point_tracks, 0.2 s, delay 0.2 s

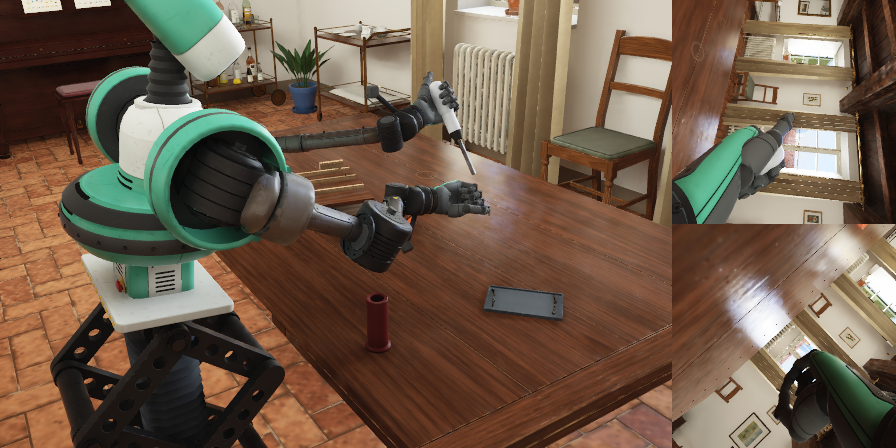R 343 -32 1439, 95 10 -30, 31 -16 94, 0, tips 18 41 106, 19 53 107, 7 45 63, -10 43 56, -22 42 51. L 278 -331 1491, 78 -61 -17, -17 5 -98, 0, tips 68 -94 79, 21 -35 77, 5 -29 66, -11 -27 62, -26 -32 68. Base. Camera 706, -4 -91 -41
0: (436.8, 203.4, 1.475)
1: (490.8, 209.2, 1.429)
2: (491.6, 208.0, 1.448)
3: (0.018, 0.041, 0.106)
4: (0.019, 0.053, 0.107)
5: (0.007, 0.045, 0.063)
6: (-0.010, 0.043, 0.056)
7: (-0.022, 0.042, 0.051)
10: (414.9, 111.3, 1.512)
11: (456.9, 77.1, 1.481)
12: (456.9, 78.5, 1.501)
13: (0.068, -0.094, 0.079)
14: (0.021, -0.035, 0.077)
15: (0.005, -0.029, 0.066)
16: (-0.011, -0.027, 0.062)
17: (-0.026, -0.032, 0.068)
base: (0.000, 0.000, 0.000)

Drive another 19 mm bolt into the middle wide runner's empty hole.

0: (431.8, 203.6, 1.489)
1: (485.5, 196.3, 1.452)
2: (485.5, 196.8, 1.472)
3: (0.020, 0.055, 0.096)
4: (0.022, 0.038, 0.097)
7: (-0.021, 0.042, 0.051)
10: (414.7, 110.8, 1.511)
11: (456.9, 76.7, 1.481)
12: (456.8, 78.2, 1.501)
13: (0.064, -0.095, 0.080)
14: (0.021, -0.035, 0.071)
15: (0.005, -0.031, 0.060)
16: (-0.011, -0.029, 0.058)
17: (-0.027, -0.034, 0.064)
